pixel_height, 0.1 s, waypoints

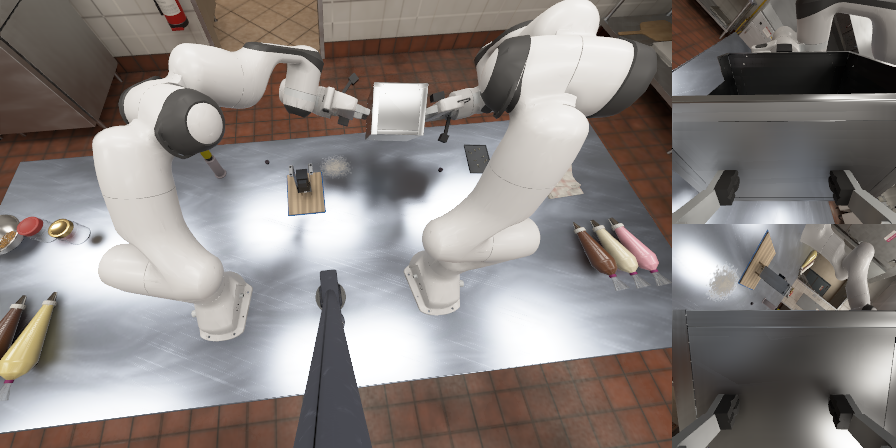R 283 635 667, -97 16 -17, -2 -80 -60, 76. L 97 637 673, 97 14 -22, -2 -80 -60, 76. Camera 889, 0 92 39, 100 0 0

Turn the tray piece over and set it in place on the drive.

R414112269477500504501 L363113267476492499499
